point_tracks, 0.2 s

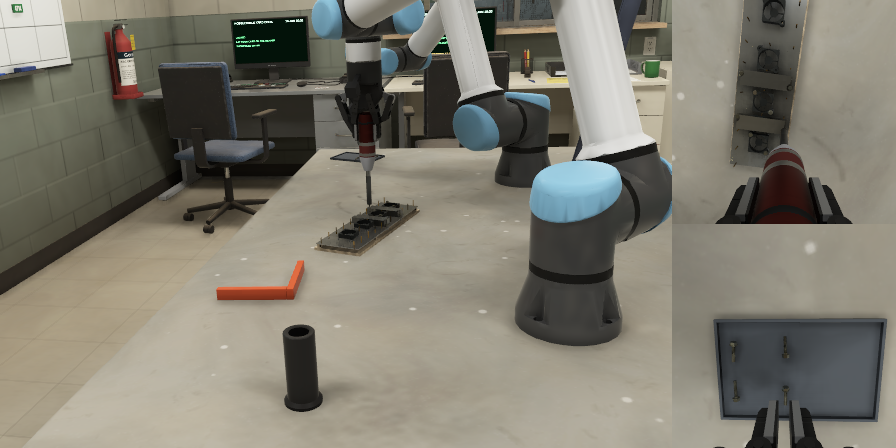R 86 -271 2132, 7 95 29, -83 -10 55, 8. L 67 -208 1475, 5 95 31, -93 -6 35, 36. Camera 463, -5 -95 -31
0: (359.7, 100.2, 2.097)
1: (365.8, 138.2, 2.125)
2: (358.3, 137.9, 2.140)
10: (363.3, 73.5, 1.437)
11: (353.6, 128.7, 1.484)
12: (377.7, 129.0, 1.465)

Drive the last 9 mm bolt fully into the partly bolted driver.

0: (360.7, 100.8, 2.103)
1: (366.2, 138.7, 2.133)
2: (358.7, 138.1, 2.149)
10: (363.4, 72.9, 1.437)
11: (355.6, 128.1, 1.483)
12: (375.7, 128.4, 1.466)
